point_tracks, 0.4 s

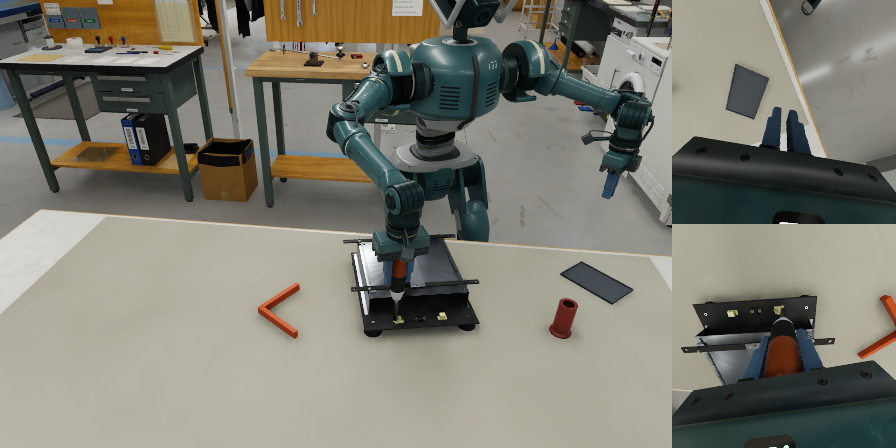R 135 118 1067, 0 81 58, -97 14 -19, 34. L 716 -83 1269, 1 85 53, 72 -37 58, 10. Base. Camera 822, -2 -85 -53
0: (400.4, 233.1, 0.998)
1: (407.9, 274.5, 1.073)
2: (384.6, 278.5, 1.062)
10: (621.3, 149.1, 1.205)
11: (609.7, 189.7, 1.277)
12: (605.3, 193.5, 1.260)
base: (0.000, 0.000, 0.000)

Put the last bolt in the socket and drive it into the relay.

0: (400.3, 235.1, 1.000)
1: (400.4, 277.6, 1.072)
2: (391.9, 279.1, 1.068)
10: (621.3, 149.3, 1.205)
11: (609.7, 189.8, 1.277)
12: (605.2, 193.6, 1.260)
base: (0.000, 0.000, -0.001)
